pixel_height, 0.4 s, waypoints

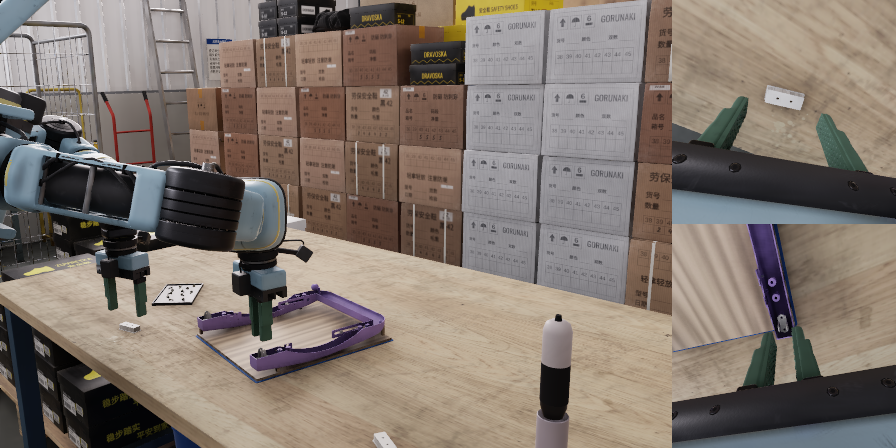R -140 428 1067, 0 100 0, 57 0 -82, 19. L -456 462 1303, 0 100 0, 86 -1 -51, 76. Base. Camera 514, 0 22 98, 100 2 0

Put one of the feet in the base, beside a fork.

L128319023500503500492
